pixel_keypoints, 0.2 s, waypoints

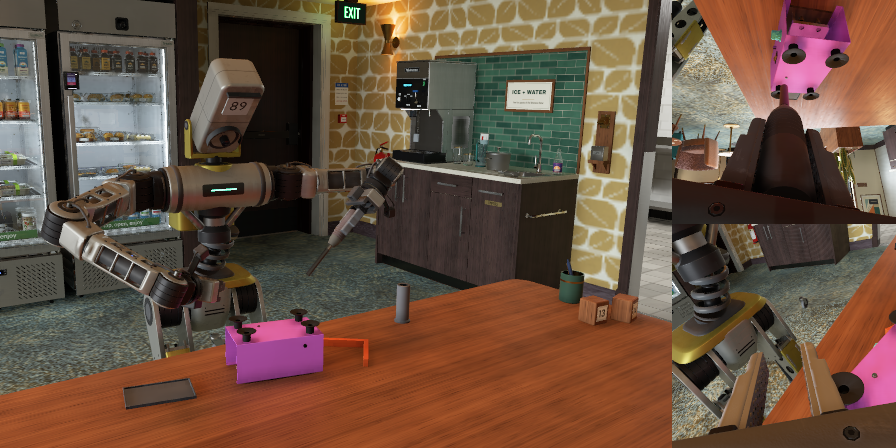R -287 142 1469, 24 4 97, 96 16 -24, 28. L 18 14 1627, -60 75 -27, 40 -1 -92, 32. Base. Camera 1411, 2 -98 -20

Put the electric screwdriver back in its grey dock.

R354584498368578498387584498 L544454521522506525515505519
